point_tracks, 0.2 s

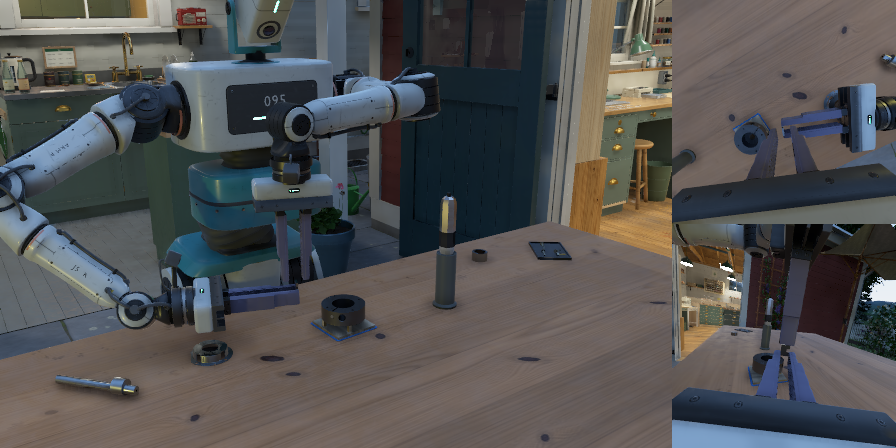R -78 123 1112, 98 -8 20, 22 29 -93, 14. L -71 83 1101, 1 95 31, -98 8 -20, 24. Base. Camera 540, -1 -95 -30
0: (220.8, 301.0, 1.088)
1: (288.9, 289.8, 1.128)
2: (291.9, 297.6, 1.096)
10: (291.7, 204.3, 1.065)
11: (281.5, 272.2, 1.097)
12: (306.5, 269.8, 1.105)
base: (0.000, 0.000, 0.000)

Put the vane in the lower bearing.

0: (220.8, 301.0, 1.088)
1: (289.5, 291.4, 1.122)
2: (291.3, 296.0, 1.103)
10: (291.9, 207.6, 1.066)
11: (281.7, 275.3, 1.098)
12: (306.7, 273.0, 1.107)
